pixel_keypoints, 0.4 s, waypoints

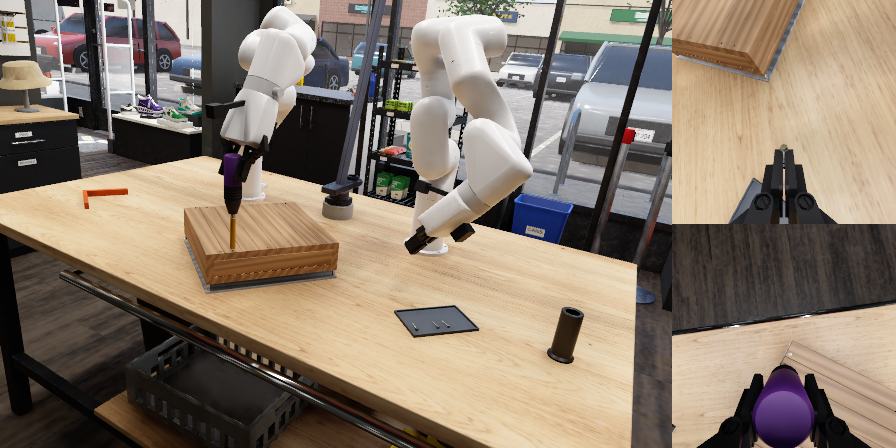R -202 -115 988, -33 94 -1, -78 -26 57, 36. L 177 41 1073, -63 59 50, 64 3 77, 2. Camera 522, 9 -94 -34

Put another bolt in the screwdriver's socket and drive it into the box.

R419336504403421514396418493 L599480556552501551550502555
